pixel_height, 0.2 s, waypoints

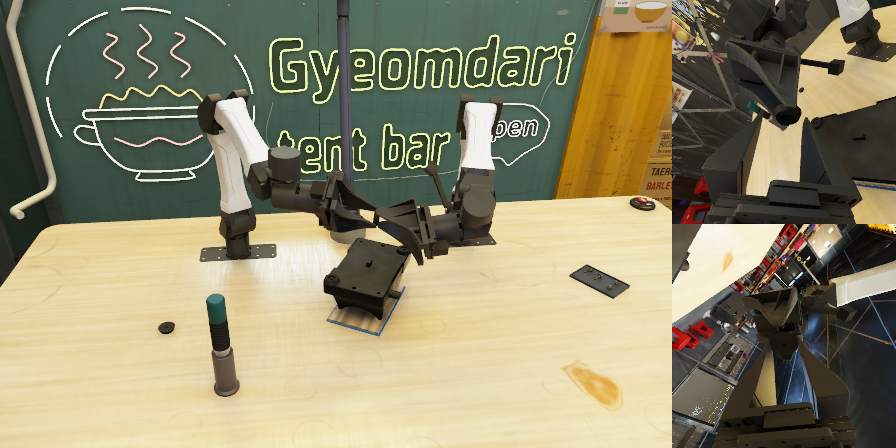R 76 513 930, 97 2 -25, 21 -56 80, 34. L 95 510 923, -99 16 -3, 12 83 55, 52. Camera 761, 0 49 87, 100 -1 0

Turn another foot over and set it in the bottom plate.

R371217248500500500496 L381217251499499500500
